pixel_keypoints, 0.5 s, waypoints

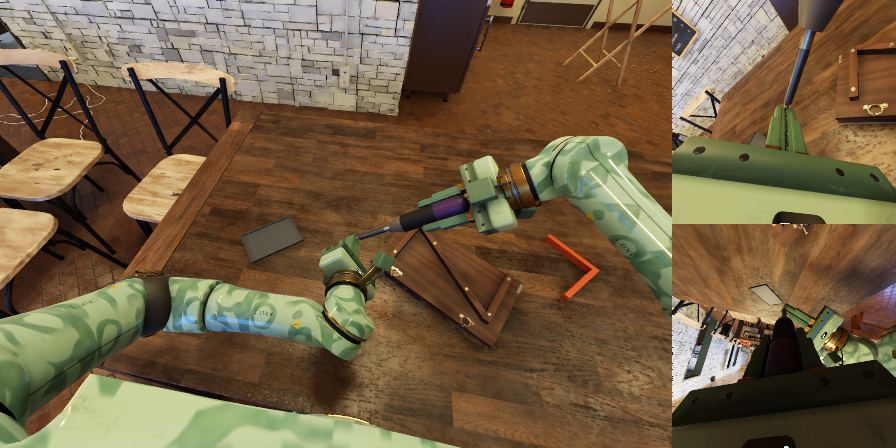R 164 -15 491, -76 29 58, 14 95 -29, 33. L 34 39 580, 12 -52 85, 57 74 37, 2. Base. Camera 1396, 0 -61 -79

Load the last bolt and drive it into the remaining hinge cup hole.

R666449498589468495595503501 L512583486520529488515521492 B500500500
